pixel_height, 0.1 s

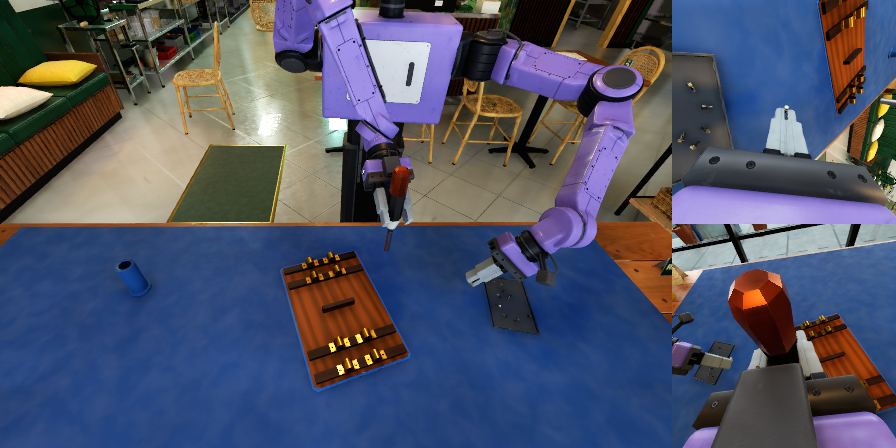R 129 405 463, 15 49 -86, -98 0 -17, 36. L 330 569 445, -64 77 -1, -73 -60 33, 3. Base. Camera 634, 1 68 74, 100 -2 0

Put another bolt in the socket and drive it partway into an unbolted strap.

R395217230500500500490 L458271069471519524503 B500500500
